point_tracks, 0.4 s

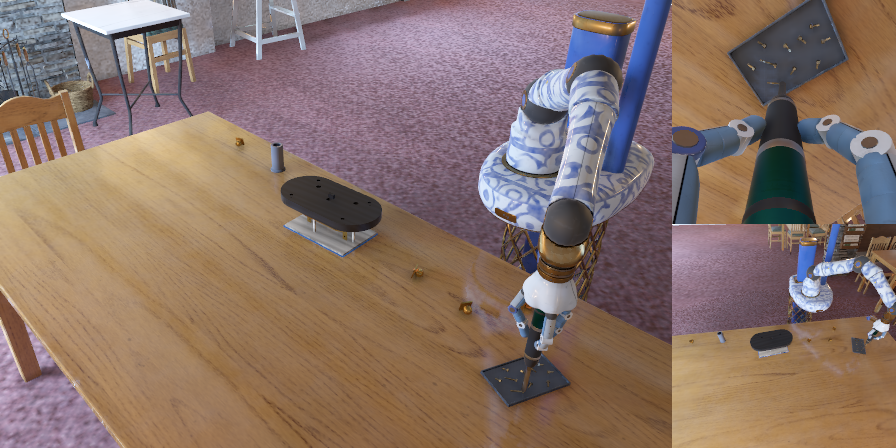R 368 204 1117, 0 82 57, 79 34 -51, 22, tips 0 -23 146, 16 10 146, -12 8 146. Base. Camera 933, 0 -84 -54
0: (550.6, 285.0, 1.049)
1: (526.8, 330.7, 1.127)
2: (548.8, 340.8, 1.106)
3: (0.000, -0.023, 0.146)
4: (0.016, 0.010, 0.146)
5: (-0.012, 0.008, 0.146)
base: (0.000, 0.000, 0.000)

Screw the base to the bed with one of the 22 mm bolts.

0: (549.9, 286.4, 1.051)
1: (526.7, 332.3, 1.129)
2: (547.6, 341.8, 1.109)
3: (0.000, 0.009, 0.126)
4: (-0.018, -0.016, 0.114)
5: (0.018, -0.010, 0.122)
